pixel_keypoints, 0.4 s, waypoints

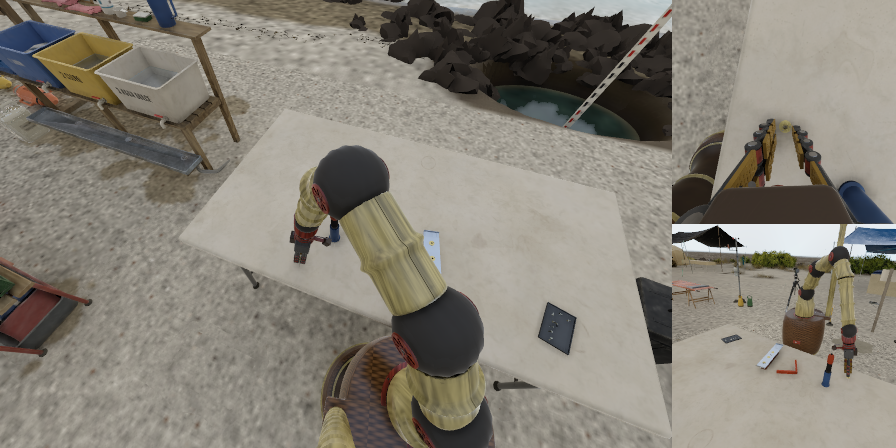R -139 125 1001, -19 50 84, 11 -84 53, 26. Base. Camera 955, 0 -53 -85

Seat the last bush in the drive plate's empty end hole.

R468528516464556514466540514
